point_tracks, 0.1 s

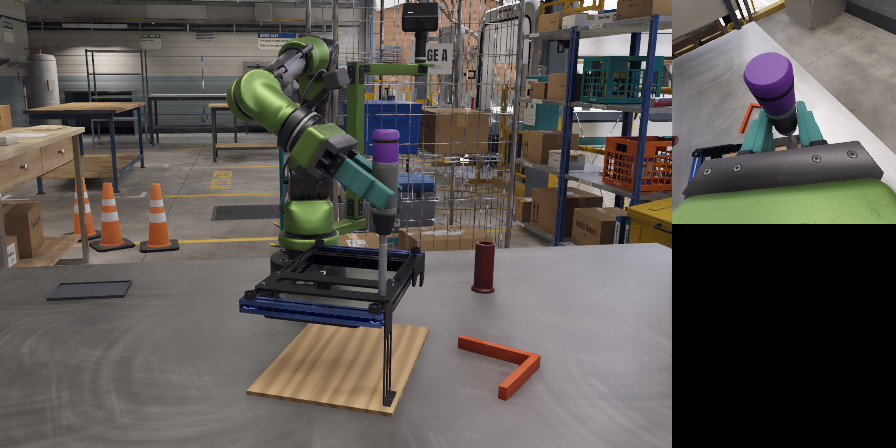R 63 -39 826, 79 60 -13, -31 19 -93, 35. Camera 431, 0 -97 -22
0: (310.7, 138.2, 0.842)
1: (388.6, 189.7, 0.851)
2: (378.5, 196.2, 0.800)

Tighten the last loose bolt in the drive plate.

0: (310.7, 139.4, 0.842)
1: (387.9, 191.2, 0.848)
2: (379.4, 196.7, 0.804)
